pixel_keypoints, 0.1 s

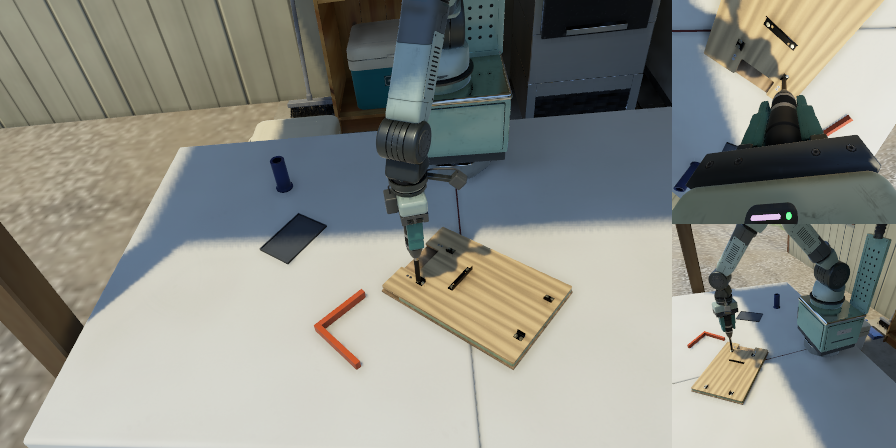R 151 22 1039, 17 72 67, 7 67 -74, 36. Camera 1654, -16 -73 -67

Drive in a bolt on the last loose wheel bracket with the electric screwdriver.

R571443502575510489577520514
